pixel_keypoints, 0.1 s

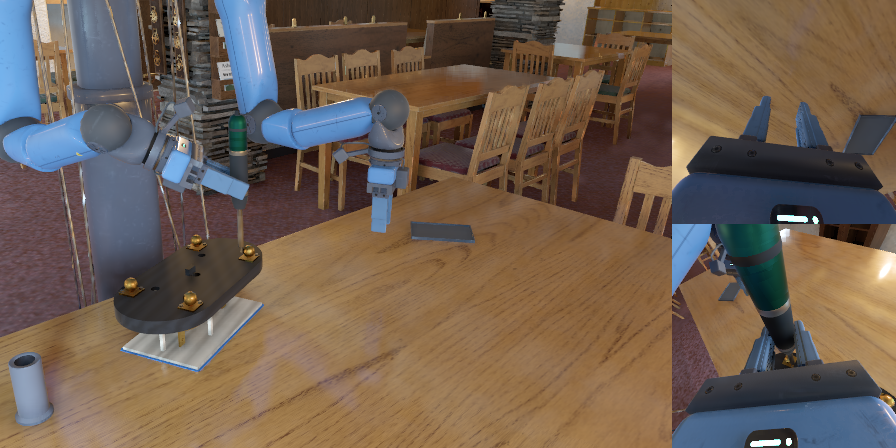R -162 -64 1015, 86 37 34, 19 38 -91, 30. L 90 -5 1215, -4 93 37, 25 -35 90, 37. Base. Camera 573, 3 -92 -38

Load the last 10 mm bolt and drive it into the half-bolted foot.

R334399504403439491403446517 L548409500 B500500500
